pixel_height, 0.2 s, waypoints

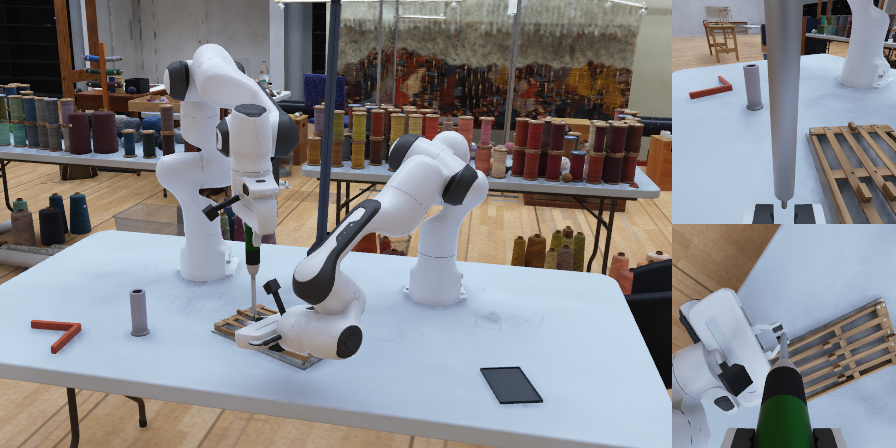R -174 486 1454, 0 100 0, -42 0 91, 32. L -166 688 1446, -73 17 66, 67 0 74, 12. Camera 808, 1 30 95, 100 -2 0

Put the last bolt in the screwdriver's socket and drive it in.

R252231335500500500468 L257322120
